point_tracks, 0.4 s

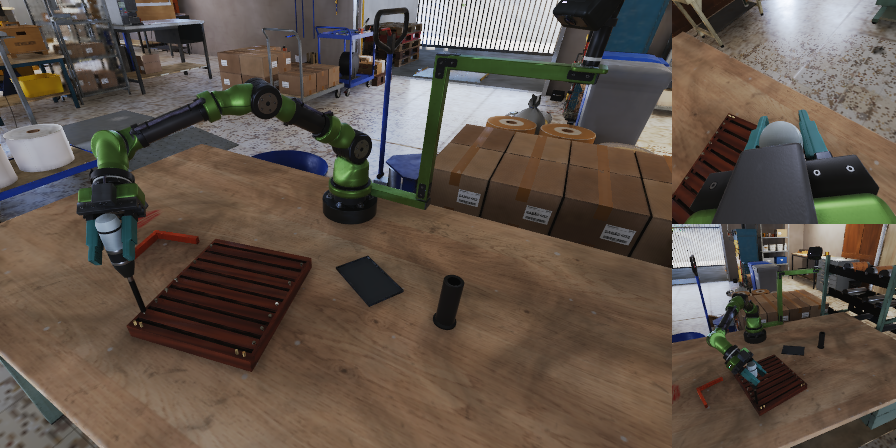R -383 52 620, 20 92 -35, -97 14 -20, 41. Camera 586, 1 -84 -54
0: (112.1, 191.1, 0.662)
1: (130.7, 250.5, 0.626)
2: (91.4, 256.0, 0.614)

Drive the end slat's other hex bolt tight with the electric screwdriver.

0: (112.8, 191.2, 0.660)
1: (128.4, 251.4, 0.624)
2: (95.3, 255.9, 0.614)
